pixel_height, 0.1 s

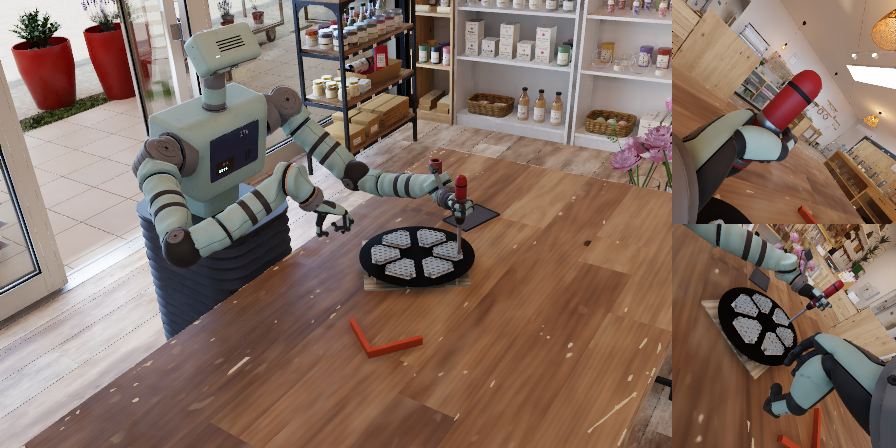R -60 842 1476, 0 100 0, 97 0 22, 18, tips 14 18 91, 14 60 92, 5 36 62. L 234 818 1506, -46 -4 -89, -89 2 46, 0, tips 30 -55 86, 16 -30 60, 5 -29 59. Base. Camera 1007, -3 48 88, 100 7 0

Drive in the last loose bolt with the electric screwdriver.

R334235165500500500501t500500500m500500500 L452213191500500500500t499496498i502492486m499491488
